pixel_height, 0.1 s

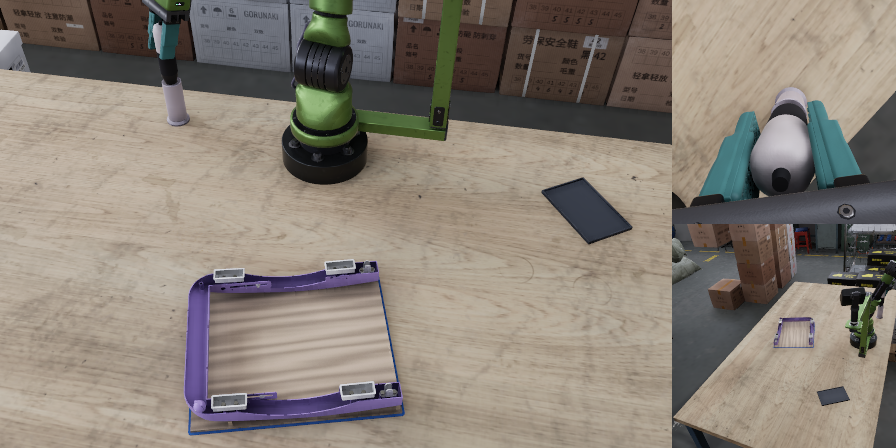R -340 783 1255, -22 96 -18, -62 0 78, 36. Camera 961, 0 71 70, 100 0 0

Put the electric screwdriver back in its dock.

R161047176500500500465
